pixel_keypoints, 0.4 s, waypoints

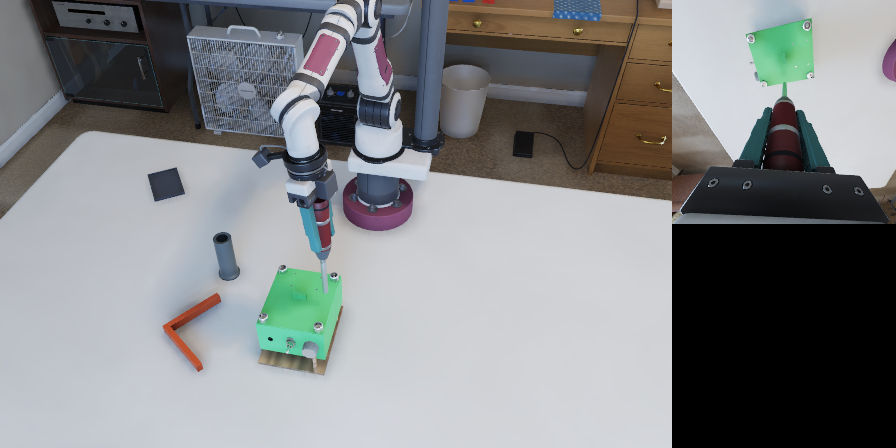R -23 22 1077, 15 77 62, 49 -60 63, 34. Camera 1787, -3 -73 -68

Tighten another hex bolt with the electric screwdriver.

R484398544489493545501471538
